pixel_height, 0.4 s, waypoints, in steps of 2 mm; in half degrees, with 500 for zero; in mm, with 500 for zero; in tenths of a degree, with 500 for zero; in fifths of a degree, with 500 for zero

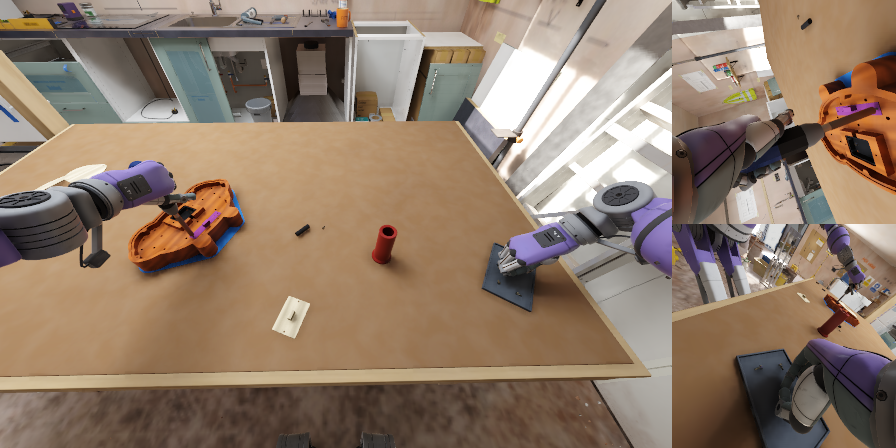R 406 480 254, 0 100 0, -100 0 -10, 0, tips 17 39 106, 19 52 108, 6 44 68, -10 41 60. L -386 312 388, -53 38 76, -83 -3 -56, 0, tips 65 -96 78, 21 -36 81, 4 -33 73, -11 -27 53. Base. Head 0 50. Camera 1247, 0 77 64, 100 0 0

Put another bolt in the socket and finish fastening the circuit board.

R511271386t501509495i502490494m500500500r500500500 L154178467500500500501t499500502i501500493m501498495r500496497 B500500500
